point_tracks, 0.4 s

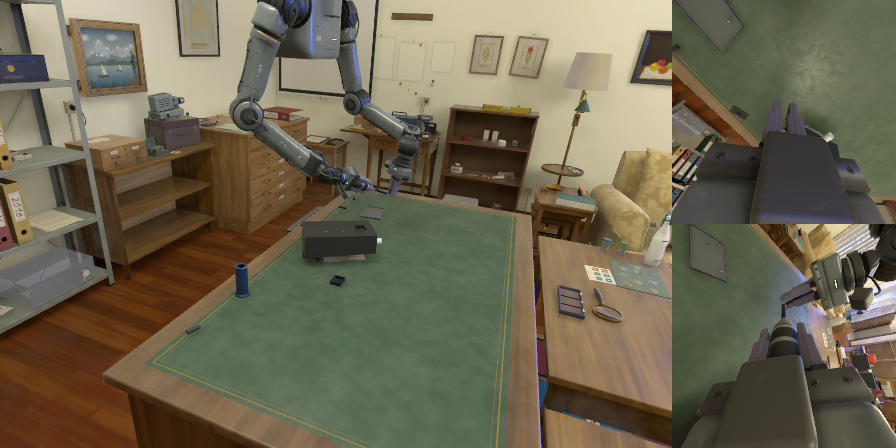R 115 -154 1663, 75 18 63, 56 -69 -46, 37. L 239 -134 1759, -25 88 41, 49 48 -73, 10. Base. Camera 750, 5 -92 -40
0: (341.3, 177.3, 1.587)
1: (359.3, 190.0, 1.676)
2: (367.6, 179.6, 1.650)
10: (400.0, 165.3, 1.710)
11: (393.2, 193.1, 1.748)
12: (389.1, 190.1, 1.770)
base: (0.000, 0.000, 0.000)

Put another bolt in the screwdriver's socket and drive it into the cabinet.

0: (338.0, 173.2, 1.547)
1: (355.2, 187.6, 1.637)
2: (363.9, 181.2, 1.612)
10: (395.8, 168.2, 1.764)
11: (391.3, 194.8, 1.811)
12: (386.7, 191.9, 1.831)
